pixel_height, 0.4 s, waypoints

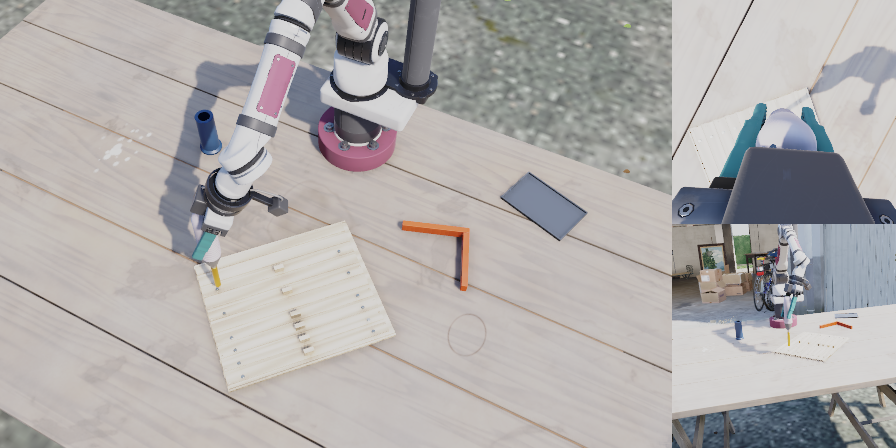R -220 908 571, -40 91 3, 8 0 100, 36. Camera 1091, 0 83 56, 100 0 0

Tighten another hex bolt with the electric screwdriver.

R194237184499500494490
